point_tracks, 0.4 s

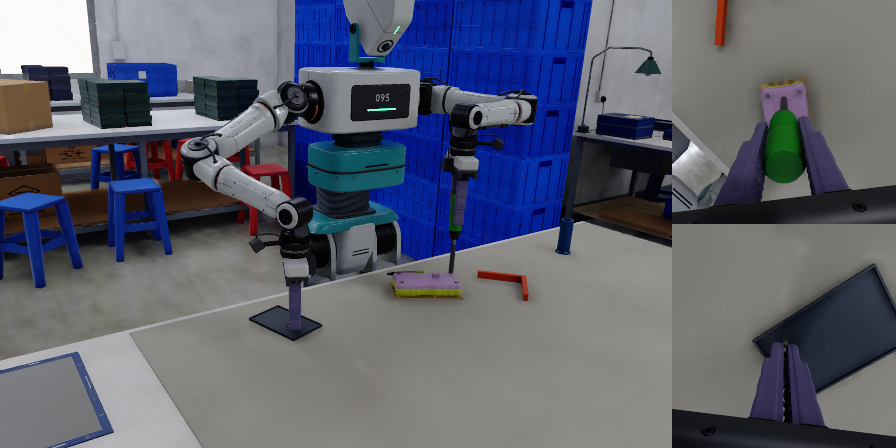R -93 223 1306, -2 95 31, -14 -31 94, 3. L 308 -15 1485, -3 95 31, 6 31 -95, 32. Base. Camera 1401, 3 -95 -31
0: (293.9, 272.7, 1.269)
1: (294.3, 324.3, 1.295)
2: (293.5, 319.6, 1.316)
10: (459.6, 171.2, 1.448)
11: (457.7, 220.1, 1.461)
12: (452.5, 214.1, 1.510)
base: (0.000, 0.000, 0.000)

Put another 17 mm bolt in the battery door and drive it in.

0: (308.2, 262.4, 1.284)
1: (308.0, 314.0, 1.308)
2: (302.1, 310.2, 1.325)
10: (459.6, 170.8, 1.448)
11: (456.1, 217.8, 1.475)
12: (454.0, 215.5, 1.494)
